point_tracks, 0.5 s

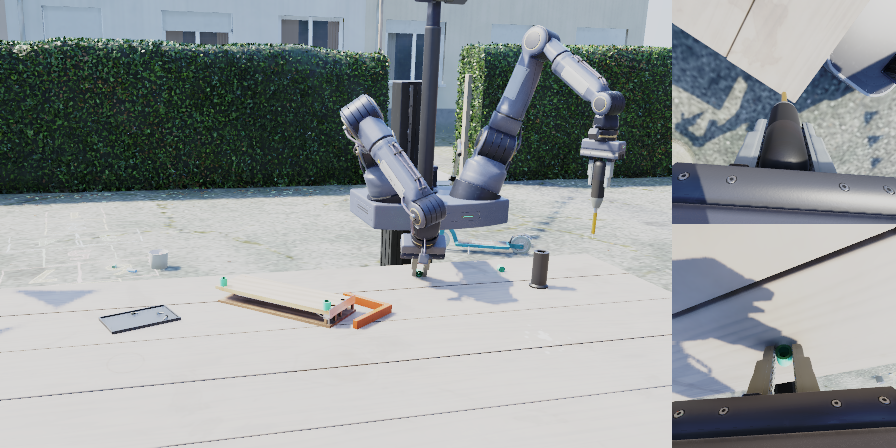R 221 125 1730, 0 70 71, -100 -3 3, 17. L 762 -122 1891, -2 97 24, -69 -19 70, 36. Base. Camera 538, 2 -97 -23
0: (422.8, 239.2, 1.645)
1: (425.4, 270.4, 1.730)
2: (411.3, 269.9, 1.731)
10: (603.1, 139.4, 1.863)
11: (588.9, 179.6, 1.911)
12: (607.7, 182.3, 1.872)
base: (0.000, 0.000, 0.000)

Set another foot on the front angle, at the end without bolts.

0: (414.9, 222.9, 1.629)
1: (413.2, 257.3, 1.709)
2: (402.0, 255.5, 1.711)
10: (603.0, 139.0, 1.862)
11: (591.6, 179.6, 1.905)
12: (604.9, 181.5, 1.877)
